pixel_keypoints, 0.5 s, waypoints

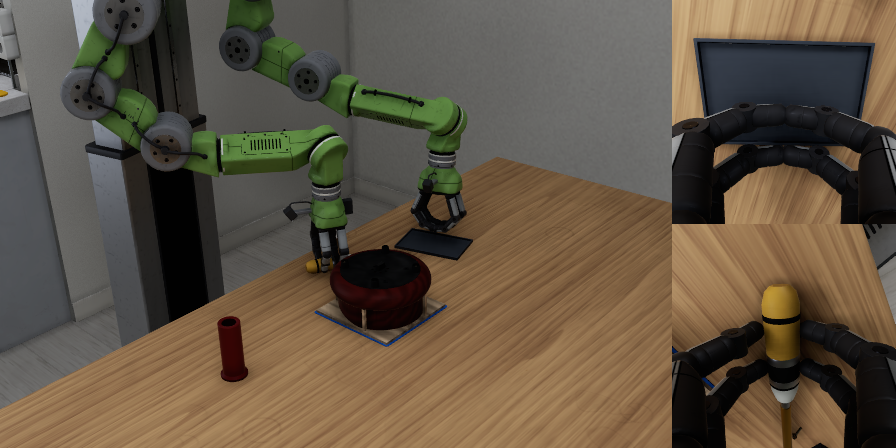R -13 77 1827, 4 90 43, -27 -40 87, 27, tips 19 -23 145, 18 20 145, -18 21 145, -18 -22 146. L 225 14 1923, -3 95 32, -88 -18 44, 0, tips 18 6 130, 18 -5 130, -18 -6 130, -18 6 130. Base. Camera 883, -4 -90 -43

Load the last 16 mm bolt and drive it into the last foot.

R490477501497563497489544504t500494501i500510501m500508501r500494501 L603431500594507501605509499t500492495i500513492m500514491r500487492 B500500500
